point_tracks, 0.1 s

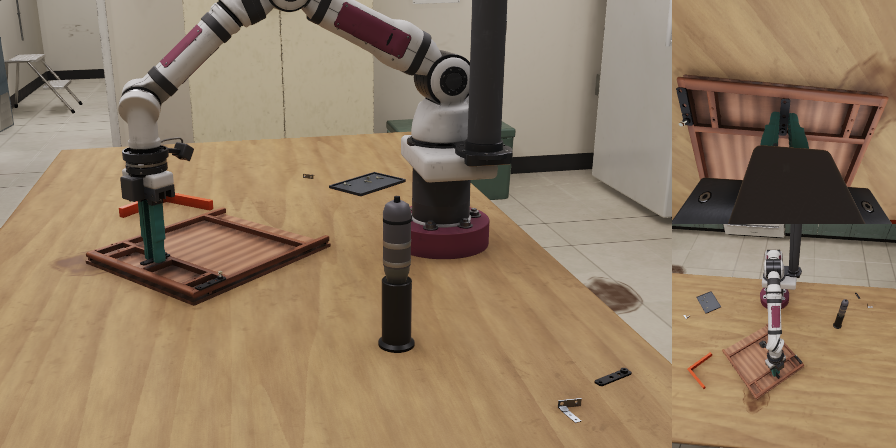R -292 47 1280, 1 95 32, -77 -20 61, 11. Camera 1254, -2 -95 -33
0: (147.2, 180.4, 1.241)
1: (159.9, 254.2, 1.270)
2: (147.8, 249.9, 1.289)

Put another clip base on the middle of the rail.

0: (147.5, 183.0, 1.243)
1: (159.6, 256.5, 1.273)
2: (148.6, 252.5, 1.290)
